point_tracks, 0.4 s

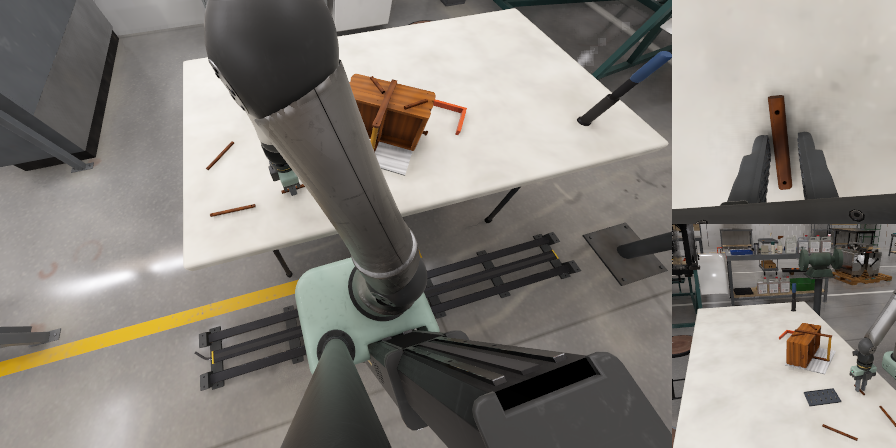R -142 -116 725, 0 41 91, 34 86 -38, 22. Base. Camera 629, 0 -40 -91
0: (283.3, 163.0, 0.616)
1: (289.6, 182.1, 0.733)
2: (293.0, 192.3, 0.717)
base: (0.000, 0.000, 0.000)

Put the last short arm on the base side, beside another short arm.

0: (283.4, 162.9, 0.615)
1: (289.7, 182.4, 0.732)
2: (292.9, 191.9, 0.718)
